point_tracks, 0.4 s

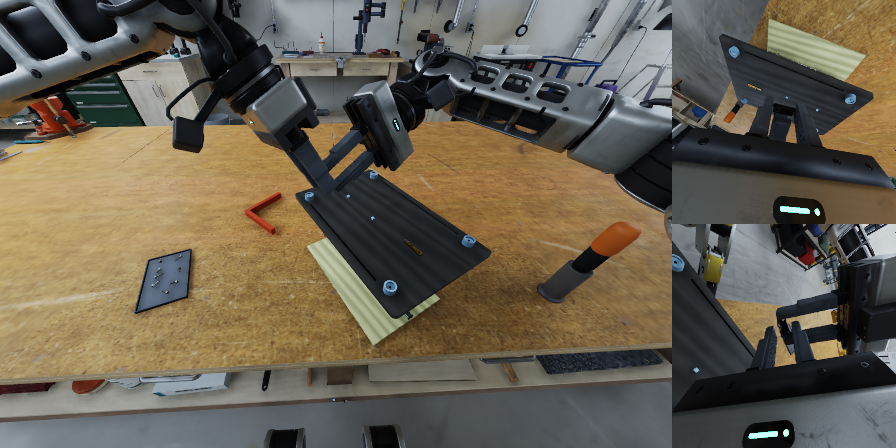R -4 -70 317, -71 70 -9, -53 -61 -58, 22. L -22 -61 311, 50 63 59, -47 -37 80, 30. Base. Head -2 42. Camera 442, 0 -74 -67
0: (390.5, 117.8, 0.328)
1: (340.0, 184.2, 0.329)
2: (323.8, 161.9, 0.305)
10: (258.5, 95.6, 0.240)
11: (312.4, 175.6, 0.331)
12: (327.4, 183.5, 0.291)
base: (0.000, 0.000, 0.000)
head: (-0.034, 0.734)

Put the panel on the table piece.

0: (388.0, 120.4, 0.327)
1: (337.3, 186.8, 0.329)
2: (321.0, 164.7, 0.304)
10: (258.6, 95.5, 0.240)
11: (316.6, 177.7, 0.319)
12: (322.6, 180.9, 0.303)
head: (-0.035, 0.734)
